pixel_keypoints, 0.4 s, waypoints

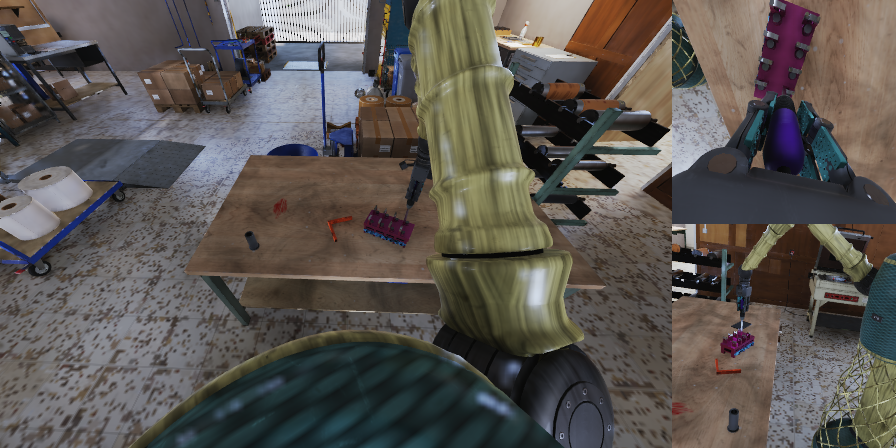R 323 -127 934, -1 68 73, 47 -64 61, 29. Base. Head -27 47. Camera 1618, 0 -68 -73

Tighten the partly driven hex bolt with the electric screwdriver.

R586409506576450510578443500 B500500500
